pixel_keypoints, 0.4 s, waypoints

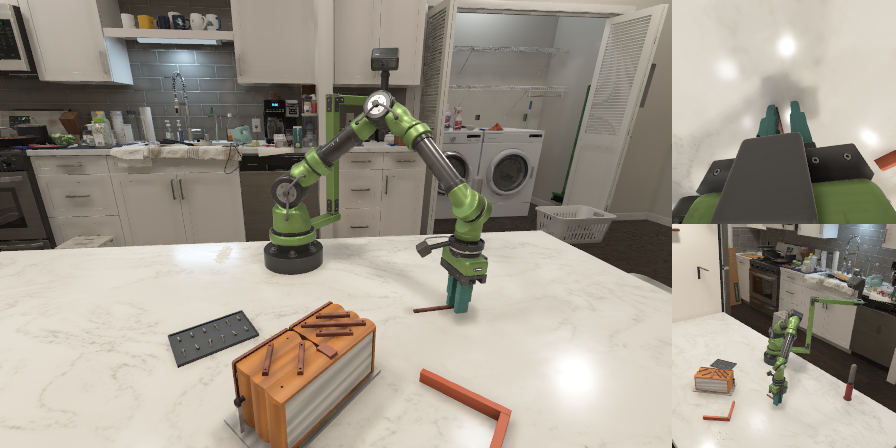R 266 174 713, 0 94 33, 21 33 -92, 20. Camera 417, 0 -94 -33

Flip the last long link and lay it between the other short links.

R623536515612604510620616519
